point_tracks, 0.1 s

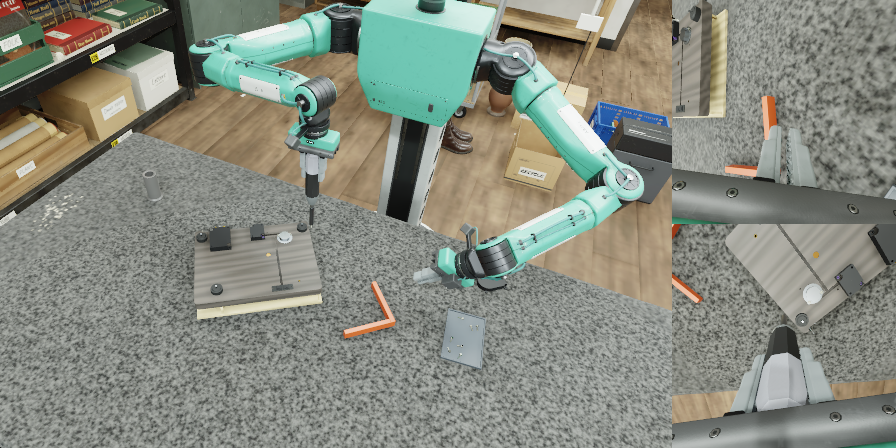R -56 -122 1148, -5 72 69, -94 -26 20, 32. L 211 134 1179, -68 29 67, 71 52 48, 7. Base. Camera 1751, 6 -72 -69
0: (313.2, 130.6, 1.065)
1: (322.2, 175.4, 1.142)
2: (302.1, 170.2, 1.153)
10: (460.5, 265.5, 1.098)
11: (422.7, 279.1, 1.185)
12: (416.1, 274.2, 1.172)
base: (0.000, 0.000, 0.000)

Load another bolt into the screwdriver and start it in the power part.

0: (289.1, 129.1, 1.072)
1: (297.6, 173.2, 1.151)
2: (281.7, 169.0, 1.159)
10: (463.7, 270.9, 1.081)
11: (429.6, 289.9, 1.169)
12: (422.0, 282.4, 1.163)
